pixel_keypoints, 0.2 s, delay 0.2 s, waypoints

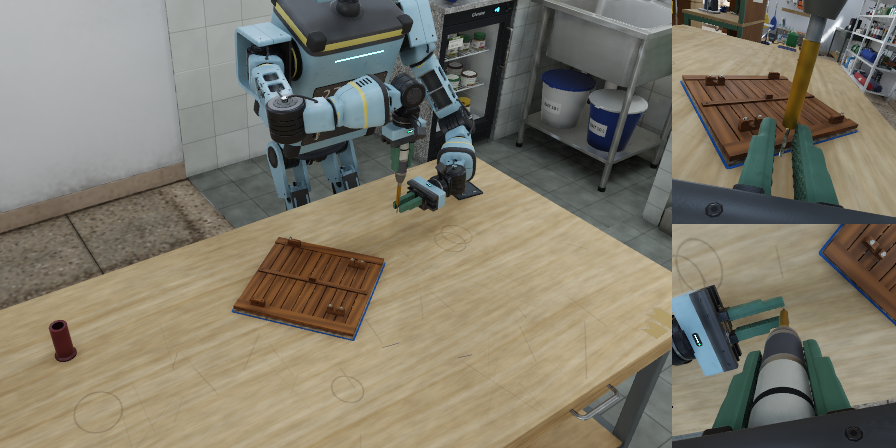R 173 -159 1779, -2 82 57, -82 31 -48, 31. L 178 -50 1859, -80 38 -46, -60 -47 65, 15. Base. Camera 1143, 3 -82 -57

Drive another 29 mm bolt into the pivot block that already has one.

R567348501567408496560411504 L595448501561468500568474503 B500500500
